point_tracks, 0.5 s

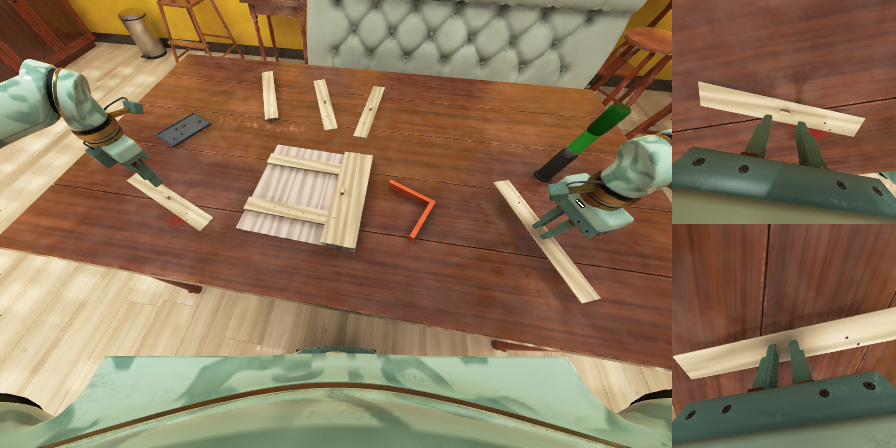R 467 12 501, 0 50 87, -21 -85 49, 17. L -460 -115 554, 0 50 87, 84 47 -27, 34. Base. Head 0 60. Camera 499, 0 -50 -87
0: (598.2, 195.7, 0.397)
1: (549.2, 235.4, 0.492)
2: (538.3, 221.3, 0.510)
10: (106.0, 136.0, 0.450)
11: (155.9, 181.0, 0.546)
12: (142.4, 172.2, 0.561)
base: (0.000, 0.000, 0.000)
head: (0.001, 1.046)

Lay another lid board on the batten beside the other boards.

0: (558.3, 180.3, 0.393)
1: (511.3, 221.7, 0.490)
2: (511.7, 211.2, 0.504)
10: (106.0, 136.0, 0.450)
11: (155.9, 181.0, 0.547)
12: (142.5, 172.2, 0.561)
